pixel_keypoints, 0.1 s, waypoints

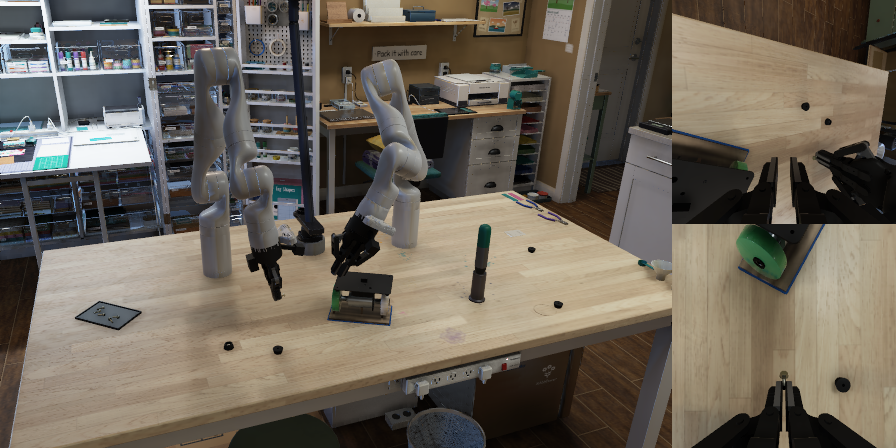R -157 174 1562, 14 89 44, 35 37 -86, 3. L 12 109 1525, -48 86 18, -80 -35 -48, 13. Camera 891, 1 -92 -39

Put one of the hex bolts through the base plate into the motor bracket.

R432541493445596493447600497 L527509504497564501506571501
